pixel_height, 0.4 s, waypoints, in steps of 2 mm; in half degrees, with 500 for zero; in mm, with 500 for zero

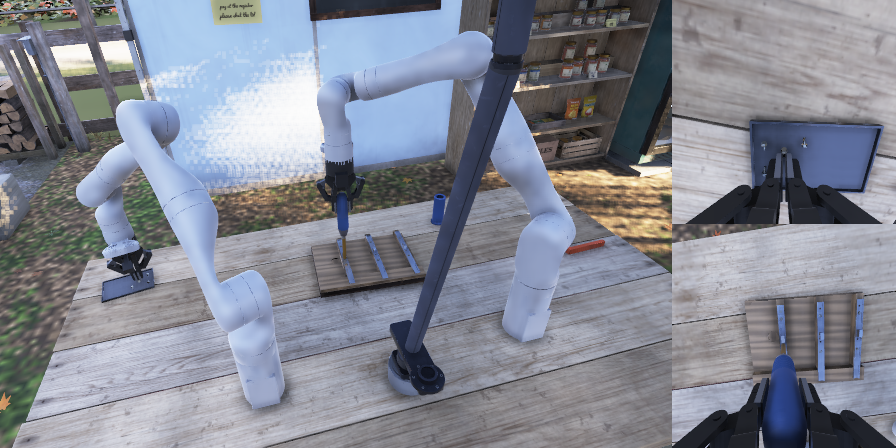R -13 604 992, 1 100 0, 100 -1 10, 32. L -645 794 950, -4 100 8, -90 0 -44, 2. Camera 1596, -3 56 83, 100 5 0

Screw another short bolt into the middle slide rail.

R341203497500500500490 L133267412500500500499
